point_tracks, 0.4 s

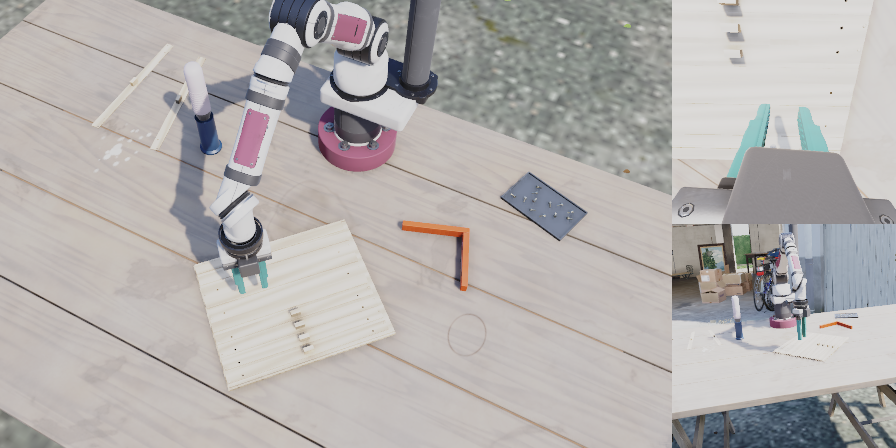R -148 107 1157, 0 55 83, -96 23 -15, 29. Camera 1091, 0 -56 -83
0: (243.5, 247.7, 1.057)
1: (265.0, 279.7, 1.160)
2: (238.2, 286.4, 1.153)

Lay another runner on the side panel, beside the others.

0: (198.9, 221.1, 1.087)
1: (221.9, 255.6, 1.189)
2: (198.4, 259.5, 1.184)
